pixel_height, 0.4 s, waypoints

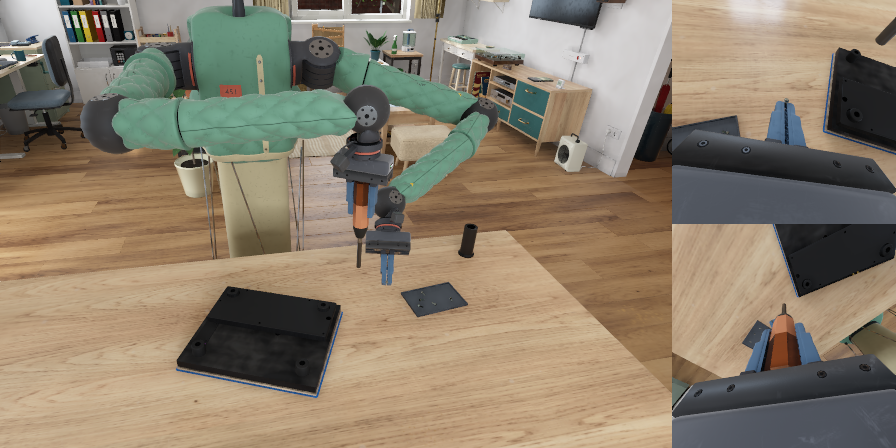R 57 432 787, 0 100 -1, -93 0 36, 31. L 131 657 838, -6 60 -80, -100 2 9, 2. Base. Camera 758, 1 51 86, 100 -1 0

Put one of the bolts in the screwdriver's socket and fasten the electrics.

R360208326500500500469 L368278123466499504498 B500500500
